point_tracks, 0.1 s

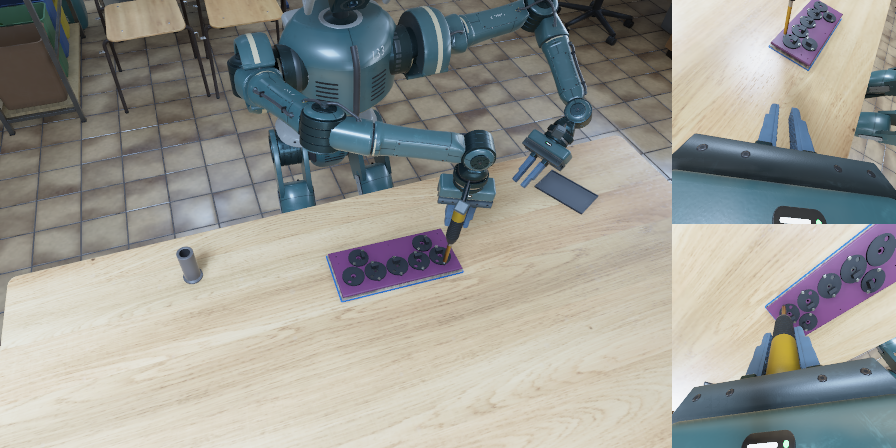R 270 -8 1112, -1 64 77, -99 -10 7, 30. L 476 -113 1280, -60 77 21, -61 -61 50, 15. Base. Camera 1031, 1 -64 -77
0: (467.3, 181.7, 1.019)
1: (467.1, 220.5, 1.110)
2: (444.7, 218.4, 1.114)
10: (552.6, 141.5, 1.255)
11: (514.8, 175.2, 1.289)
12: (525.8, 183.1, 1.271)
base: (0.000, 0.000, 0.000)

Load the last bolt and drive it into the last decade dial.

0: (467.2, 182.0, 1.021)
1: (460.4, 220.1, 1.113)
2: (451.3, 219.2, 1.114)
10: (552.6, 141.4, 1.255)
11: (514.8, 175.2, 1.289)
12: (525.8, 183.0, 1.271)
